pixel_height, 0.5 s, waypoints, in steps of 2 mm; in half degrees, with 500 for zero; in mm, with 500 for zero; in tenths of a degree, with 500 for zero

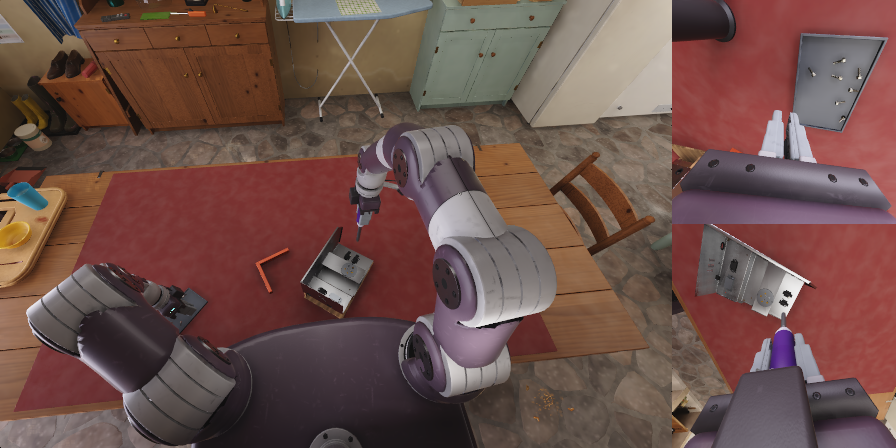R 79 695 473, -4 100 0, -13 0 99, 31. L -477 944 272, 26 96 4, -75 18 64, 9. Base. Camera 1774, 0 84 54, 100 0 0

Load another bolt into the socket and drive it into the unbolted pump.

R362232487501500499490 L172317410511585516501 B500500500
